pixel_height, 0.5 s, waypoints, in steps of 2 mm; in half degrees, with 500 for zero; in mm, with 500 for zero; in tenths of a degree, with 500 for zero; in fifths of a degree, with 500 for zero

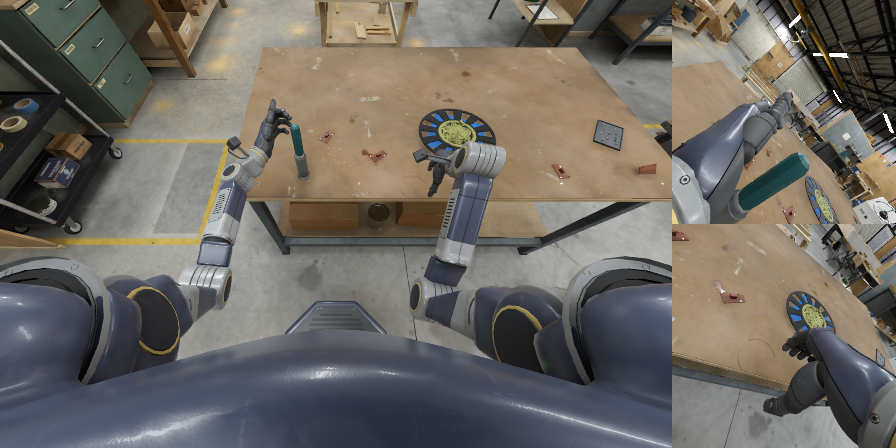R 287 543 414, -1 100 0, 23 0 97, 80, tips 15 -1 124, 21 94 125, 3 94 125, -13 95 122, -27 92 108. L -125 474 570, 93 -5 36, 37 10 -92, 0, tips 64 -96 80, 23 -80 105, 5 -84 111, -13 -78 106, -32 -69 91. Base. Head 0 64. Camera 1435, 0 90 44, 100 0 0

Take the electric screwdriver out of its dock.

R431179446500500500501t500500500i500500500m500501500r500500500l499503498 L311126480500500500500t501499499i500499500m500500500r500500500 B500500500 E499500
